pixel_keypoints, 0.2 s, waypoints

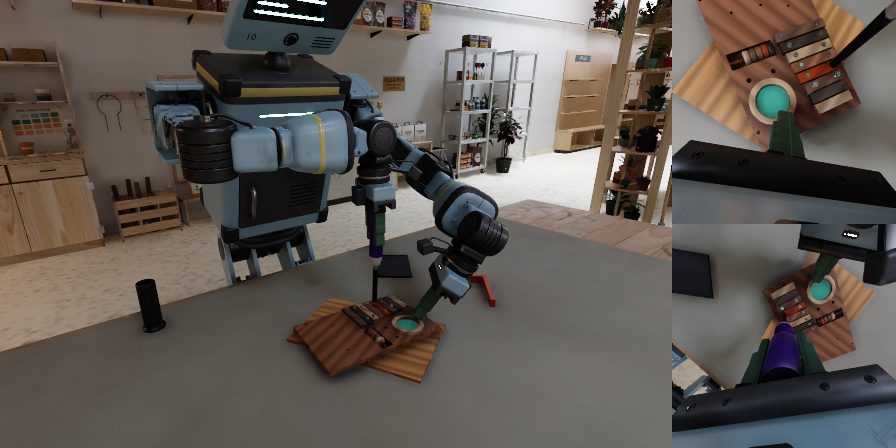R 85 27 807, 6 94 32, 27 30 -91, 34. L 176 185 791, -50 80 32, 12 -31 94, 0. Base. Camera 472, -3 -95 -31

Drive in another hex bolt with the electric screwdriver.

R537438502536516494542524510 L616570505582629510583639503 B500500500
